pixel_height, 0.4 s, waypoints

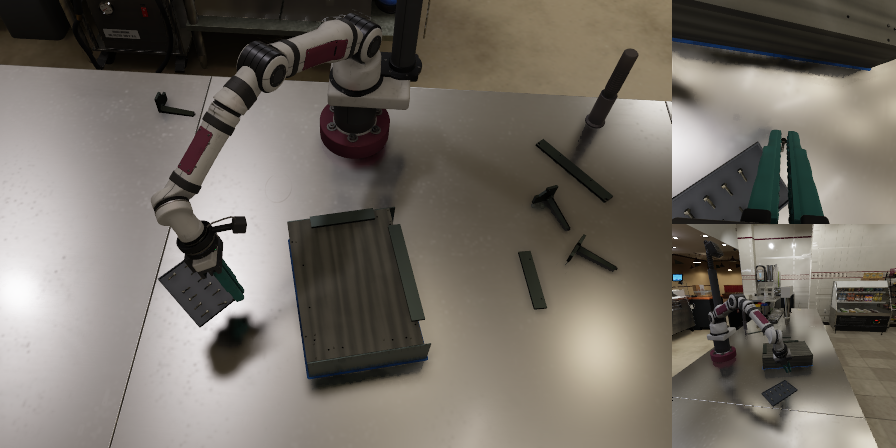R -195 1045 511, 35 91 -22, 10 -27 -96, 6. Camera 1108, 0 84 54, 100 0 0

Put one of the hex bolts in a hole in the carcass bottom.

R271307090501529450494
